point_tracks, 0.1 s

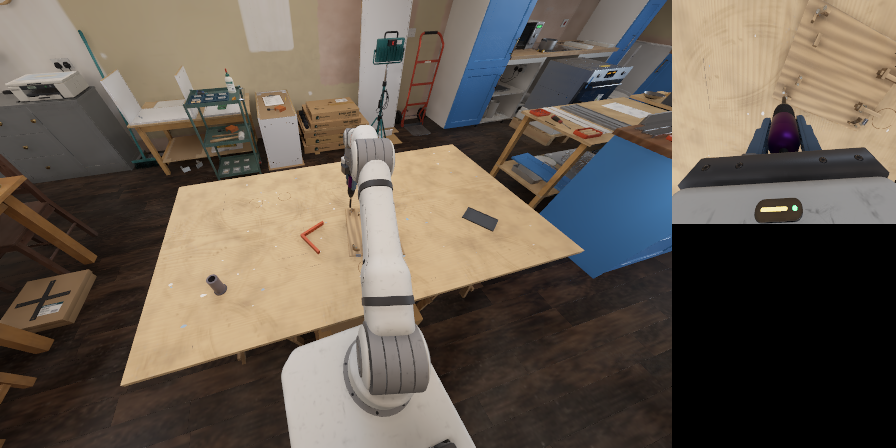R 70 -179 1018, 1 66 75, 49 65 -58, 35. Base. Head -19 48. Camera 824, 0 -67 -74
0: (351.4, 160.7, 0.928)
1: (347.1, 180.5, 1.034)
2: (353.6, 187.1, 1.002)
base: (0.000, 0.000, 0.000)
head: (-0.324, 0.836)

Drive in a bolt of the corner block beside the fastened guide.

0: (352.8, 160.7, 0.931)
1: (350.4, 182.4, 1.027)
2: (352.8, 184.9, 1.015)
base: (0.000, 0.000, 0.001)
head: (-0.321, 0.836)
